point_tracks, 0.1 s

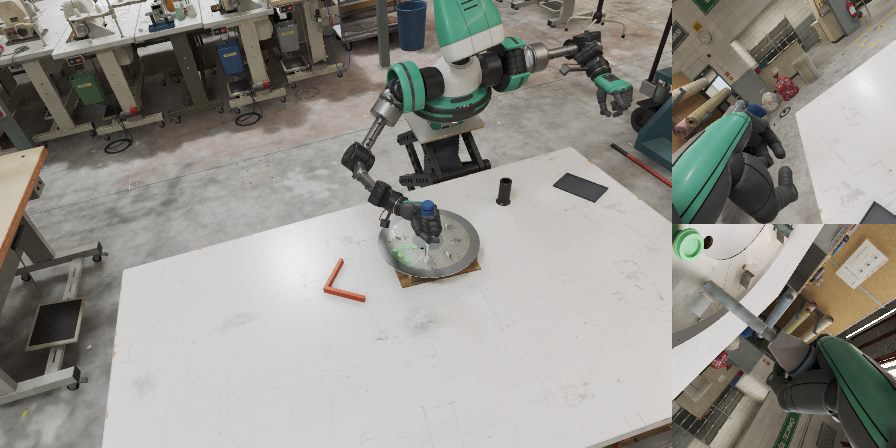R 267 44 1255, 18 69 -70, 98 -12 14, 0, tips 35 64 102, 20 38 69, 5 36 68, -9 32 64, -22 30 62. L 849 -325 1418, 22 93 28, -18 -24 95, 2, tips 17 -34 106, 18 -60 108, 7 -43 74, -10 -40 66, -21 -39 59. Base. Camera 1064, -13 -74 -66
0: (419.6, 209.6, 1.338)
1: (429.9, 239.7, 1.253)
2: (436.9, 238.8, 1.256)
3: (0.035, 0.064, 0.102)
4: (0.020, 0.038, 0.069)
5: (0.005, 0.036, 0.068)
6: (-0.009, 0.032, 0.064)
7: (-0.022, 0.030, 0.062)
10: (609.5, 77.1, 1.384)
11: (609.1, 117.0, 1.428)
12: (614.6, 117.1, 1.407)
13: (0.017, -0.034, 0.106)
14: (0.018, -0.060, 0.108)
15: (0.007, -0.043, 0.074)
16: (-0.010, -0.040, 0.066)
17: (-0.021, -0.039, 0.059)
base: (0.000, 0.000, 0.000)

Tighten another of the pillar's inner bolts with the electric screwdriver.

0: (419.5, 210.2, 1.341)
1: (429.8, 240.3, 1.256)
2: (436.8, 239.4, 1.259)
3: (0.034, 0.066, 0.102)
4: (0.021, 0.044, 0.057)
5: (0.005, 0.043, 0.057)
6: (-0.010, 0.042, 0.055)
7: (-0.021, 0.039, 0.049)
10: (609.6, 77.2, 1.384)
11: (609.1, 117.1, 1.428)
12: (614.6, 117.2, 1.407)
14: (0.018, -0.060, 0.107)
15: (0.007, -0.043, 0.075)
16: (-0.010, -0.041, 0.066)
